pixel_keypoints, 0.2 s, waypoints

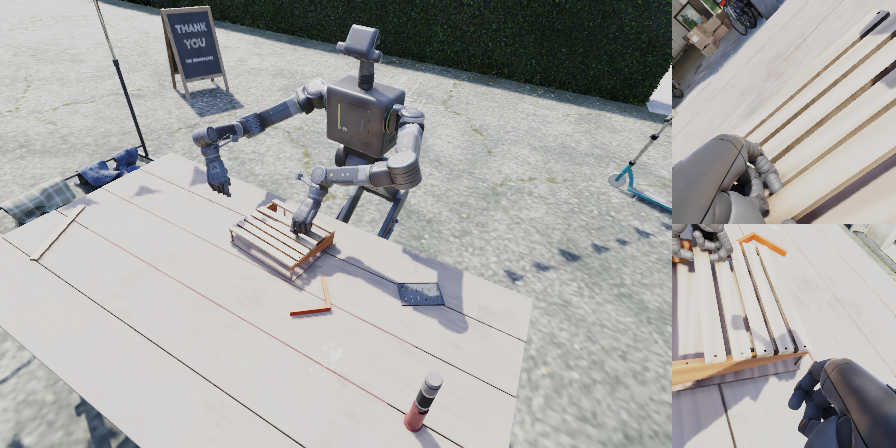R -421 -131 1389, 14 61 78, 23 74 -63, 27, tips 16 18 107, 16 76 108, 6 44 74, -10 41 66, -21 39 59. L -126 30 1310, -4 79 61, 59 -48 65, 13, tips 17 -27 107, 18 -65 107, 6 -44 71, -10 -41 63, -22 -39 57. Base. Camera 948, 5 -76 -65

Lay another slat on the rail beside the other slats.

R382416500394442503394457497t500499500i500500500m500500499r500500500l500500500 L466471499468507499463514499t500501500i500500501m500500500r500500499l500500499 B500500500
